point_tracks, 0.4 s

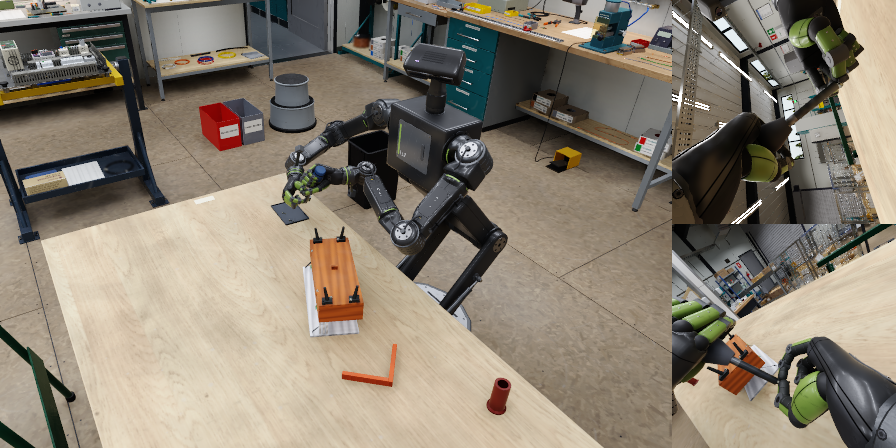R -107 -68 1835, 62 67 -40, -76 39 -52, 0, tips 17 39 106, 23 51 107, 6 44 68, -10 41 61, -21 40 55. L -103 -105 1710, -62 59 -52, 78 57 -27, 0, tips 16 -43 124, 17 -53 123, 6 -42 78, -10 -38 75, -23 -36 72. Base. Camera 1103, 2 -83 -56
0: (284.1, 181.6, 1.883)
1: (306.5, 202.5, 1.840)
2: (302.0, 204.7, 1.830)
3: (0.017, 0.039, 0.106)
4: (0.023, 0.051, 0.107)
5: (0.006, 0.044, 0.068)
6: (-0.010, 0.041, 0.061)
7: (-0.021, 0.040, 0.055)
10: (326.3, 170.7, 1.772)
11: (305.6, 192.4, 1.708)
12: (300.9, 189.0, 1.713)
13: (0.016, -0.043, 0.124)
14: (0.017, -0.053, 0.123)
15: (0.006, -0.042, 0.078)
16: (-0.010, -0.038, 0.075)
17: (-0.023, -0.036, 0.072)
base: (0.000, 0.000, 0.000)

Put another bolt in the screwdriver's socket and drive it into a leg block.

0: (284.7, 180.5, 1.876)
1: (307.4, 201.4, 1.834)
2: (302.9, 203.6, 1.823)
3: (0.018, 0.048, 0.102)
4: (0.021, 0.043, 0.102)
5: (0.006, 0.044, 0.067)
6: (-0.011, 0.042, 0.059)
7: (-0.021, 0.041, 0.054)
10: (326.1, 171.1, 1.774)
11: (305.6, 192.9, 1.709)
12: (300.9, 189.5, 1.715)
13: (0.018, -0.057, 0.119)
14: (0.019, -0.041, 0.118)
15: (0.006, -0.043, 0.074)
16: (-0.010, -0.041, 0.066)
17: (-0.021, -0.039, 0.060)
